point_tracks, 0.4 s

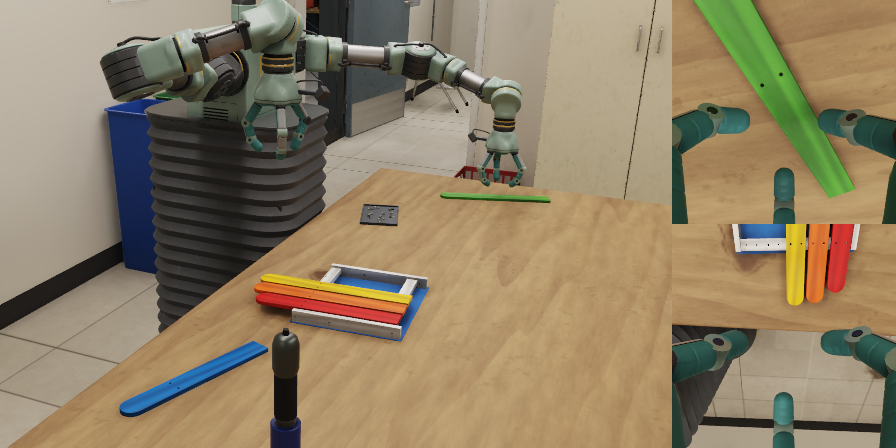R -112 -145 1496, -2 94 35, -75 21 -62, 64, tips 0 -39 142, 35 20 142, -35 20 142. L 454 -117 2160, -2 94 34, 6 -34 94, 59, tips 0 38 140, 33 -19 140, -33 -19 140. Base. Camera 1421, 2 -94 -34
0: (276.9, 86.1, 1.455)
1: (294.2, 144.8, 1.523)
2: (259.4, 151.4, 1.470)
3: (0.000, -0.039, 0.142)
4: (0.035, 0.020, 0.142)
5: (-0.035, 0.020, 0.142)
10: (501.5, 139.1, 2.119)
11: (495.5, 177.0, 2.197)
12: (499.5, 185.2, 2.123)
13: (0.000, 0.038, 0.140)
14: (0.033, -0.019, 0.140)
15: (-0.033, -0.019, 0.140)
base: (0.000, 0.000, 0.000)

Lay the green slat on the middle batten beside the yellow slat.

3: (0.000, -0.040, 0.142)
4: (0.035, 0.021, 0.142)
10: (501.6, 146.1, 2.125)
11: (495.6, 183.6, 2.203)
12: (499.6, 192.0, 2.129)
